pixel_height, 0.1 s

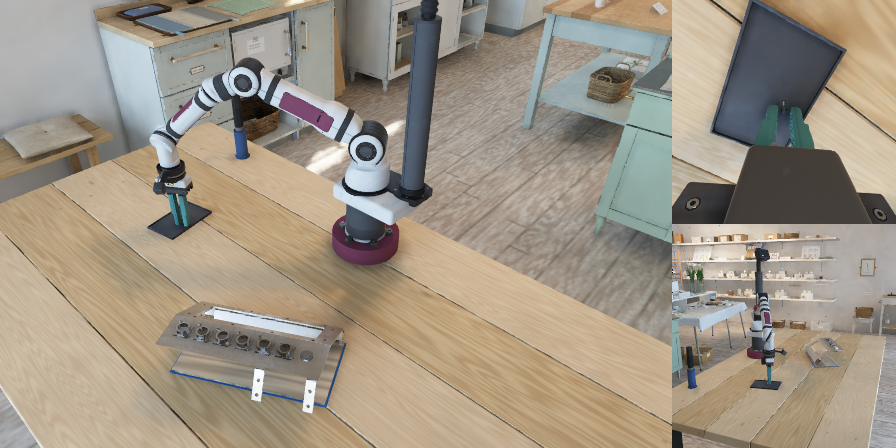R -416 834 1159, 0 100 -1, 98 0 -22, 13. Camera 850, 0 59 81, 100 0 0

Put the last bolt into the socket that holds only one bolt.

R181221015
